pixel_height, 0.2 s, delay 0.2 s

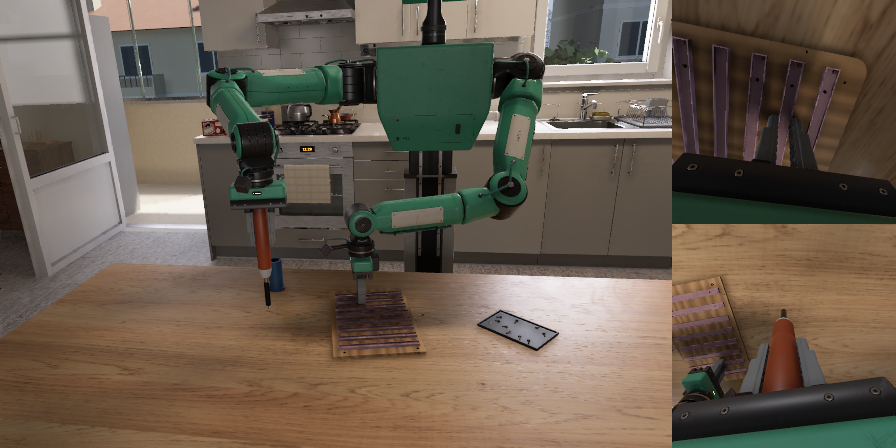R -170 355 981, -1 100 2, -100 0 -4, 29. L 42 584 1142, -1 100 -1, -4 1 100, 13. Base. Camera 606, -1 32 95, 100 4 0

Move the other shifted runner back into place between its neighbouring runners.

R262237252500500500471 L360296021500500500511 B500500500
